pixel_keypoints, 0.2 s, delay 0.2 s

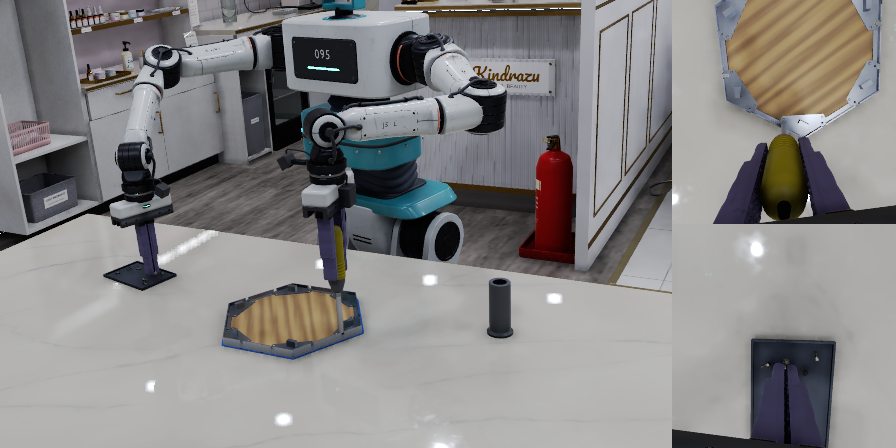R -415 100 1882, 8 94 32, -74 27 -62, 2. L -1 80 1502, 8 94 33, 38 -34 86, 34. Base. Camera 721, -7 -94 -34

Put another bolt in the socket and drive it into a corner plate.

R310461526327536507322539510 L493474501502560499495575503 B500500500
